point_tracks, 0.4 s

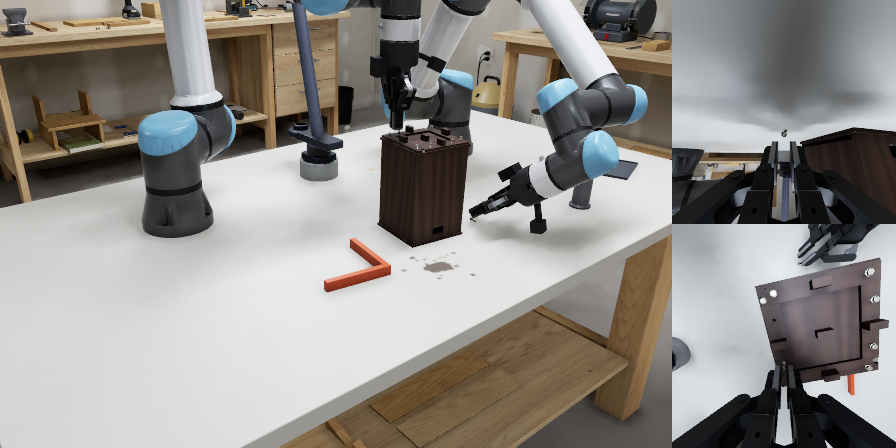R 121 -216 1207, 0 91 42, 30 40 -87, 6. L 314 -34 1290, -59 34 73, -67 31 -68, 13. Camera 544, 0 -91 -42
0: (398.1, 54.0, 1.157)
1: (393.1, 113.9, 1.218)
2: (398.0, 117.0, 1.196)
10: (527.3, 185.7, 1.202)
11: (477.4, 209.6, 1.279)
12: (485.1, 205.1, 1.302)

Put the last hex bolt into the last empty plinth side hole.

0: (398.9, 54.8, 1.159)
1: (393.6, 114.5, 1.221)
2: (398.8, 117.8, 1.197)
10: (522.7, 189.4, 1.211)
11: (473.5, 213.0, 1.288)
12: (481.2, 208.5, 1.310)
